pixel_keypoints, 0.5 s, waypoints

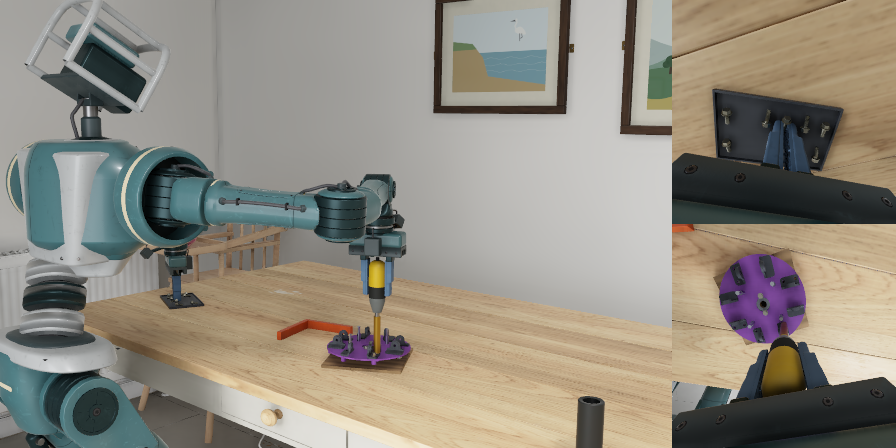R 86 135 1656, 0 99 15, 95 5 -32, 36. L -449 204 2252, 1 99 15, -31 -14 94, 4. Base. Camera 543, 0 -99 -14

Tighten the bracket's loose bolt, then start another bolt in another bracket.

R540516502535601497545602504 L340544501341606499342607502 B500501500
